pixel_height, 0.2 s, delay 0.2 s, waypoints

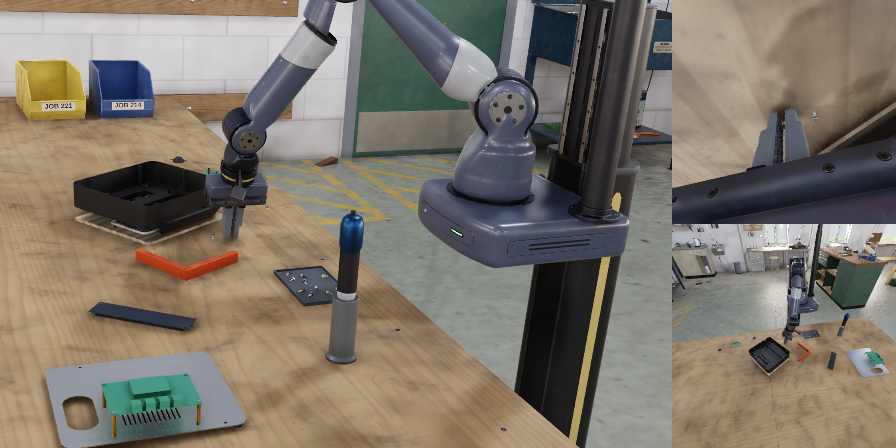R -158 647 1739, -10 97 23, -92 0 -39, 6. Base. Camera 664, 3 33 94, 100 -8 0

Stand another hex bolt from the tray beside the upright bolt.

R230230018500499500505 B500501500
